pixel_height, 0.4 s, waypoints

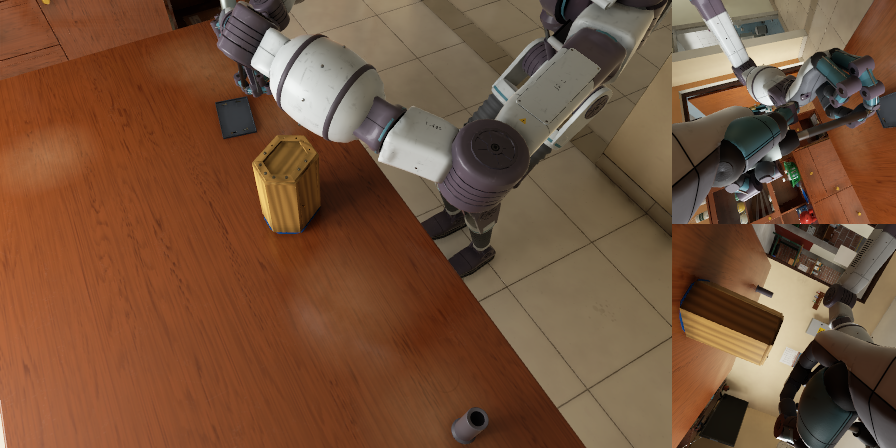R -209 768 878, -62 14 -77, 76 -11 -64, 0, tips 24 50 133, 28 65 135, 9 56 78. L -266 633 905, -82 40 41, -47 -8 -88, 0, tips 85 -117 97, 32 -42 86, 7 -40 72. Base. Camera 1008, 0 83 55, 100 -1 0

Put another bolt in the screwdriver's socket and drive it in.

R242088245500502500500t500505496i500497499m500500500 L207030375500500499500t498499501i500499494m500495498 B500500500
